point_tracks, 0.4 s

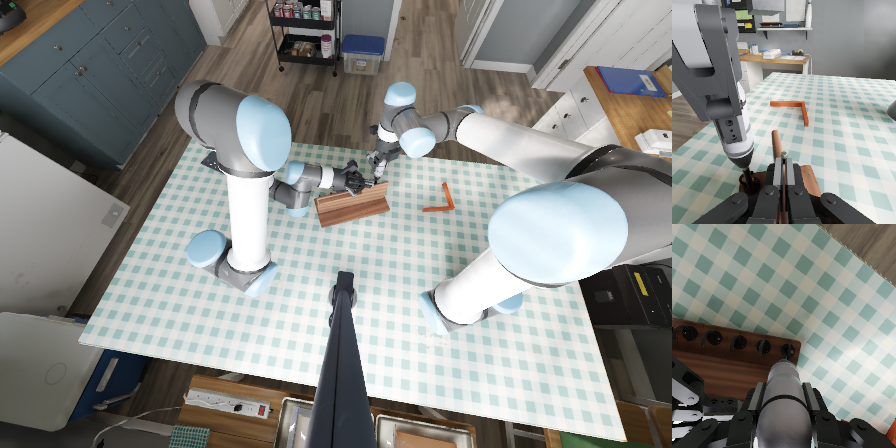R 168 -222 841, -1 42 91, 90 -39 19, 35. L 116 -152 845, 92 7 38, 11 90 -42, 2. Camera 842, 0 -42 -91
0: (386.6, 139.8, 0.732)
1: (373.3, 166.5, 0.836)
2: (386.1, 161.4, 0.846)
10: (336.4, 178.1, 0.799)
11: (366.1, 185.0, 0.840)
12: (365.2, 180.3, 0.849)

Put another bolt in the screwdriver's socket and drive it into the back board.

0: (386.8, 139.8, 0.731)
1: (374.4, 166.0, 0.836)
2: (385.1, 161.8, 0.844)
10: (336.5, 178.0, 0.798)
11: (366.1, 184.8, 0.840)
12: (365.3, 180.4, 0.849)
